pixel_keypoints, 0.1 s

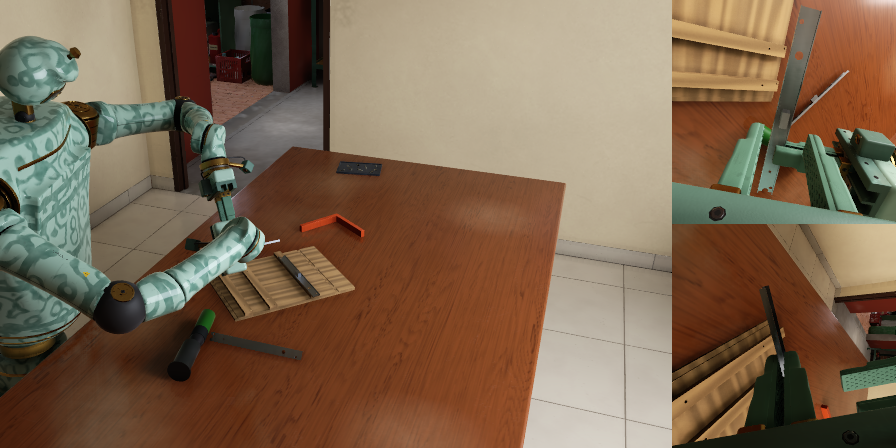R -266 68 1616, -37 18 91, -25 -96 8, 3. L -246 3 1649, 25 96 -9, 37 -18 -91, 35. Base. Camera 937, 1 -89 -45

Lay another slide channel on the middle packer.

R395532500383549500381538500 L383434496398506499392511499
